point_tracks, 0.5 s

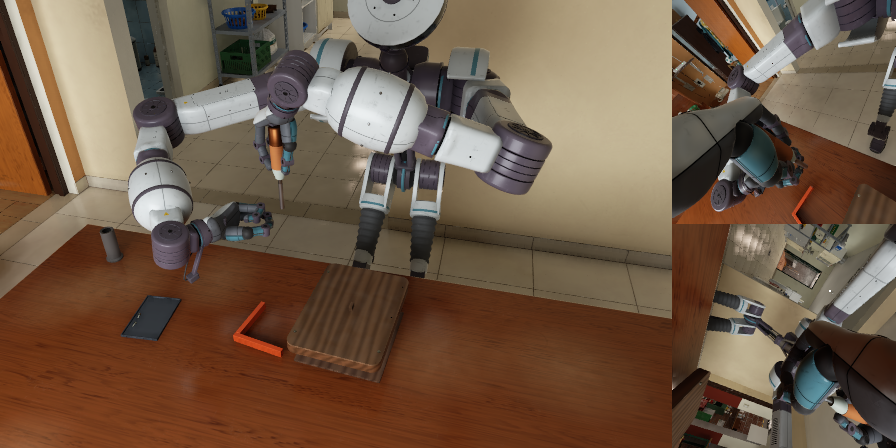R -151 -5 1316, 100 2 10, -6 -62 78, 0, tips 24 50 133, 28 65 135, 9 55 83. L -130 -138 1232, 3 85 52, 64 38 -67, 25, tips 21 -34 152, 33 -79 154, 8 -79 154. Base. Camera 971, -2 -83 -56
0: (222.8, 220.1, 1.305)
1: (272.8, 223.7, 1.309)
2: (273.0, 218.6, 1.324)
3: (0.024, 0.050, 0.133)
4: (0.028, 0.065, 0.135)
5: (0.009, 0.055, 0.083)
10: (273.1, 111.6, 1.170)
11: (283.6, 165.4, 1.218)
12: (272.4, 159.3, 1.247)
13: (0.021, -0.034, 0.152)
14: (0.033, -0.079, 0.154)
15: (0.008, -0.079, 0.154)
base: (0.000, 0.000, 0.000)

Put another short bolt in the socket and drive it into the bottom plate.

0: (235.6, 218.7, 1.307)
1: (285.6, 220.5, 1.308)
2: (285.6, 215.3, 1.323)
3: (0.025, 0.053, 0.131)
4: (0.028, 0.063, 0.134)
5: (0.009, 0.054, 0.083)
10: (273.2, 111.2, 1.170)
11: (281.7, 163.9, 1.222)
12: (274.3, 159.9, 1.242)
13: (0.023, -0.059, 0.144)
14: (0.031, -0.067, 0.150)
15: (0.008, -0.069, 0.150)
